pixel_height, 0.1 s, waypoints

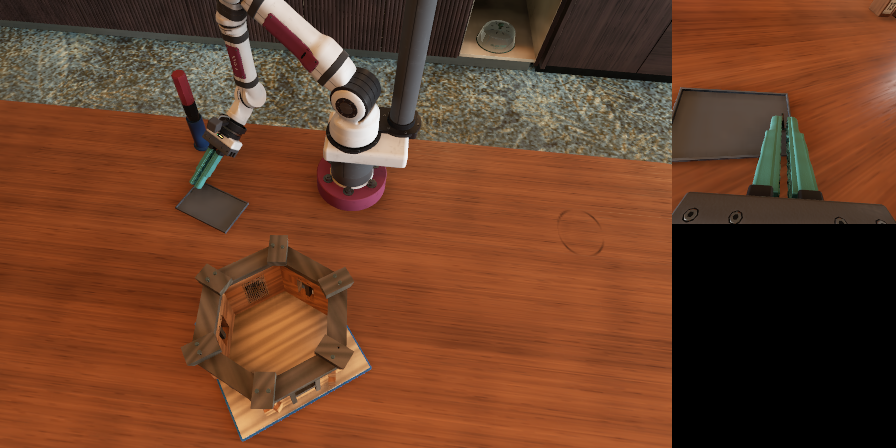R -331 899 683, -56 59 -58, -78 -14 61, 5. Camera 936, 0 85 53, 100 0 0

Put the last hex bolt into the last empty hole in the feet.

R194179078512489501495
